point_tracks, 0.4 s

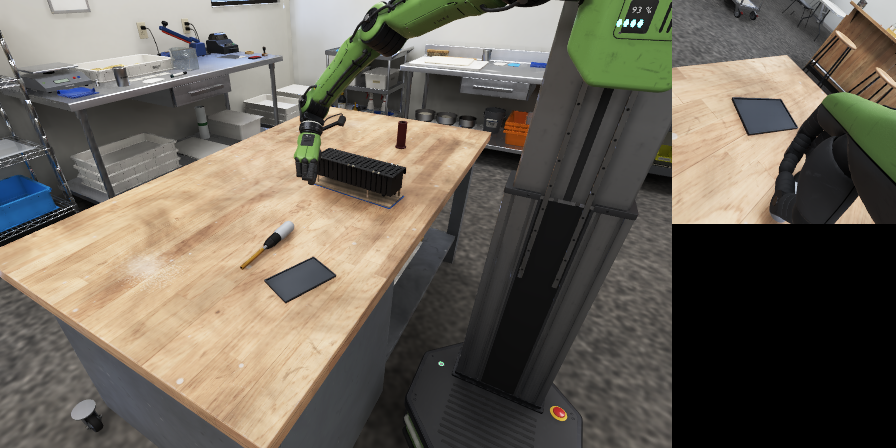R -67 -110 1040, -2 90 44, -16 44 -89, 0, tips 17 39 106, 19 52 108, 7 44 65, -10 42 57. Base. Camera 606, 0 -84 -54
0: (310.4, 140.8, 0.987)
1: (311.7, 182.3, 1.049)
2: (310.1, 184.7, 1.031)
3: (0.017, 0.039, 0.106)
4: (0.019, 0.052, 0.108)
5: (0.007, 0.044, 0.065)
6: (-0.010, 0.042, 0.057)
base: (0.000, 0.000, 0.000)

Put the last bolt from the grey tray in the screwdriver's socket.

0: (310.4, 140.9, 0.986)
1: (311.7, 182.4, 1.048)
2: (310.1, 184.9, 1.031)
3: (0.018, 0.042, 0.104)
4: (0.019, 0.047, 0.106)
5: (0.007, 0.044, 0.066)
base: (0.119, 0.000, -0.005)
